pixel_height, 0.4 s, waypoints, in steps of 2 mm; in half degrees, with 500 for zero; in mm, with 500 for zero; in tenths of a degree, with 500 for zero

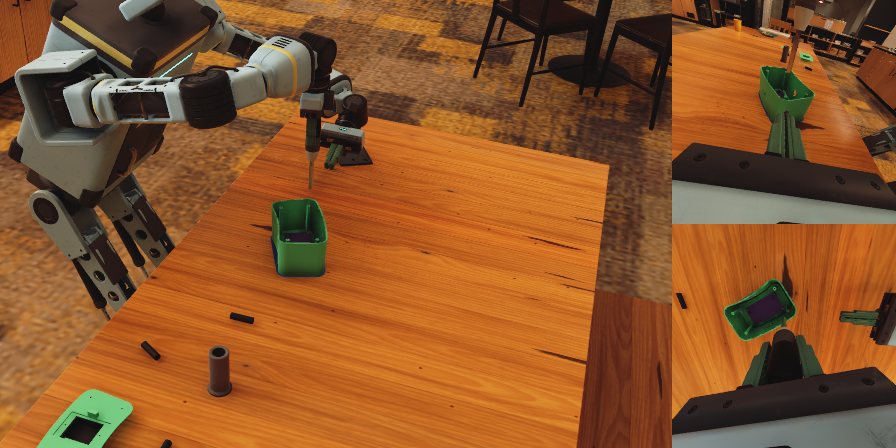R -3 877 1695, 1 100 0, 10 0 100, 34. L 45 1025 1839, -30 28 -91, -95 0 31, 2. Base. Camera 1923, 3 55 84, 100 -6 0

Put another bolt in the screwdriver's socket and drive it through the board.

R318121530500500500466 L319177447487499505498 B500500500
